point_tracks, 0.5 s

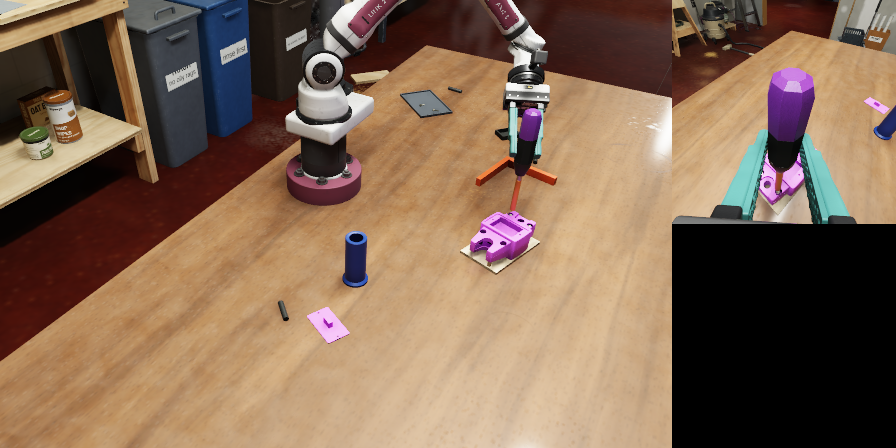R 353 -137 1123, -13 92 -38, -99 -9 12, 32. Camera 1528, 0 -79 -61
0: (524.8, 95.7, 1.168)
1: (538.7, 150.6, 1.119)
2: (509.9, 148.6, 1.126)

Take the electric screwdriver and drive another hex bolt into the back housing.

0: (523.6, 97.6, 1.174)
1: (528.5, 151.7, 1.127)
2: (517.3, 150.9, 1.129)
